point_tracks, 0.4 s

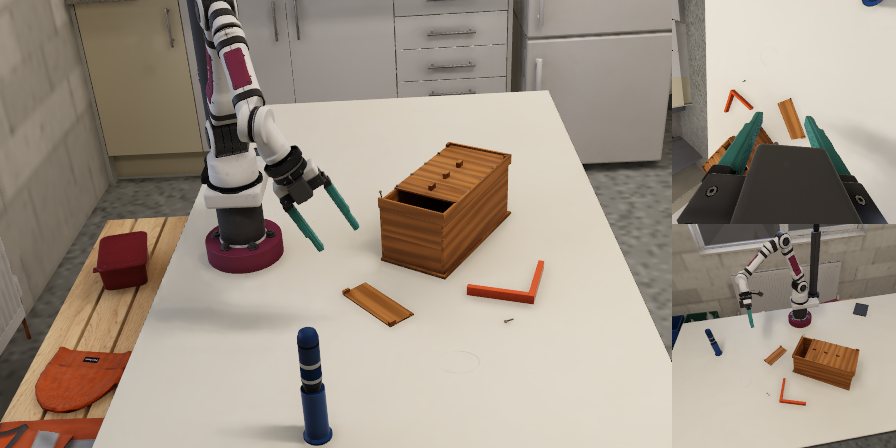R -1 16 1489, 53 74 42, -84 52 17, 62. Camera 975, -8 -87 -49
0: (296.8, 180.5, 1.439)
1: (354.2, 220.3, 1.482)
2: (315.1, 244.3, 1.496)

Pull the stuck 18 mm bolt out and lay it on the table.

0: (275.9, 200.4, 1.366)
1: (334.4, 247.6, 1.401)
2: (292.7, 274.3, 1.395)
